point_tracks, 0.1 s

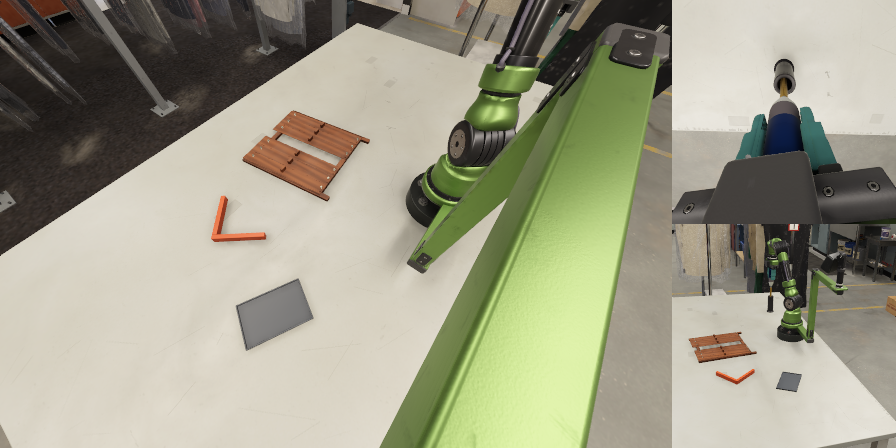R 508 -470 577, -1 47 88, 41 -80 44, 34. Camera 528, 0 -48 -88
0: (577.1, -27.4, 0.471)
1: (532.1, 45.4, 0.565)
2: (532.6, 36.0, 0.589)

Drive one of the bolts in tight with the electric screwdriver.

0: (586.2, -52.1, 0.440)
1: (537.0, 26.4, 0.541)
2: (537.2, 22.8, 0.550)
